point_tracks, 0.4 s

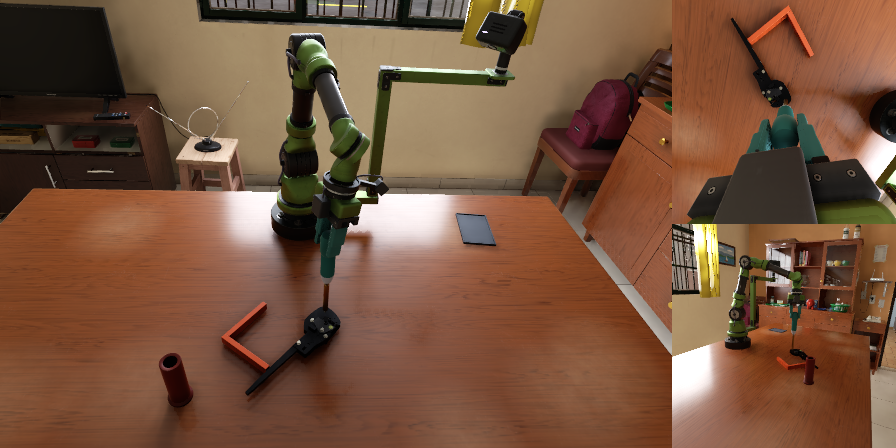R -17 40 875, -19 82 53, -52 -54 66, 37. Camera 797, 5 -79 -61
0: (338.0, 192.0, 0.811)
1: (333.8, 250.9, 0.856)
2: (319.7, 234.9, 0.894)

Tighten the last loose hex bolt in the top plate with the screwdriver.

0: (337.5, 194.8, 0.814)
1: (332.2, 251.8, 0.863)
2: (320.6, 238.4, 0.894)
